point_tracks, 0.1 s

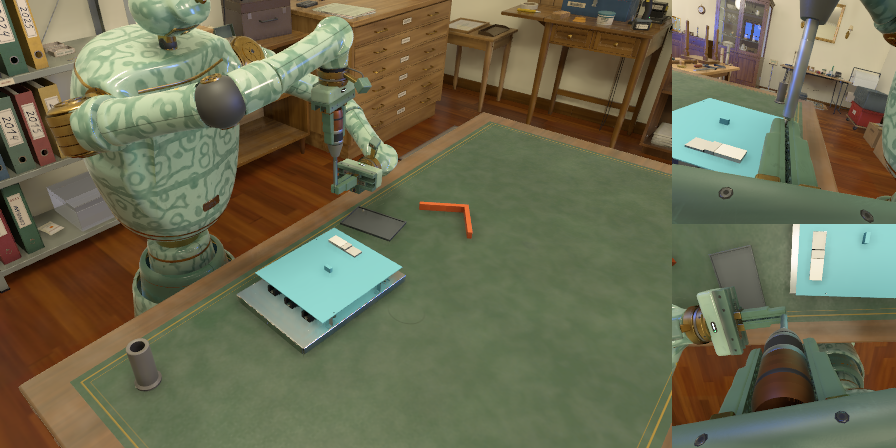R -3 -202 1167, 2 83 56, -51 49 -71, 38. L 3 -87 1253, -58 41 -71, -82 -32 48, 2. Base. Camera 775, -1 -82 -57
0: (332.5, 81.4, 1.100)
1: (340.0, 128.9, 1.187)
2: (327.0, 138.3, 1.146)
10: (363.0, 170.6, 1.338)
11: (332.8, 186.0, 1.258)
12: (340.1, 188.6, 1.247)
base: (0.000, 0.000, 0.000)

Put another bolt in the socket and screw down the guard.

0: (332.4, 81.1, 1.099)
1: (338.8, 129.4, 1.184)
2: (328.1, 137.1, 1.150)
10: (363.0, 168.5, 1.334)
11: (332.8, 185.8, 1.257)
12: (339.7, 188.2, 1.247)
